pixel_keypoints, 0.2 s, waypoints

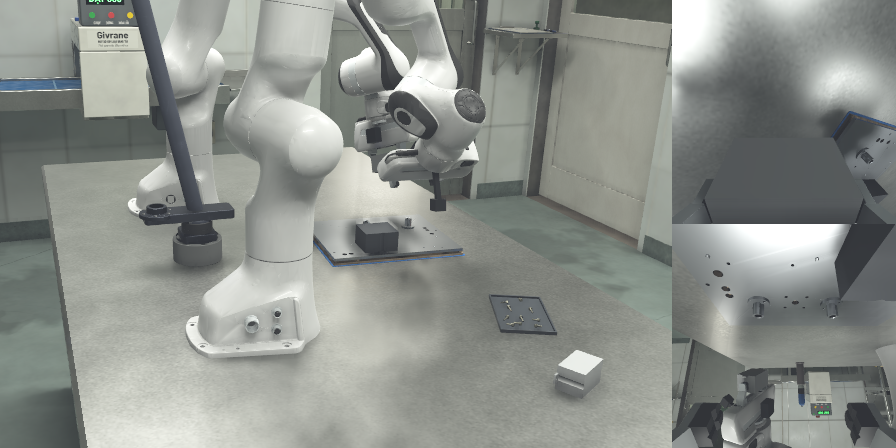R 169 -92 1654, -28 45 85, -94 7 -34, 80. L 133 -165 1982, 11 99 -2, 66 -8 -74, 66. Camera 591, 3 -95 -32

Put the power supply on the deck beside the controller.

R616394506611419510570423510 L550332481567396475549407475
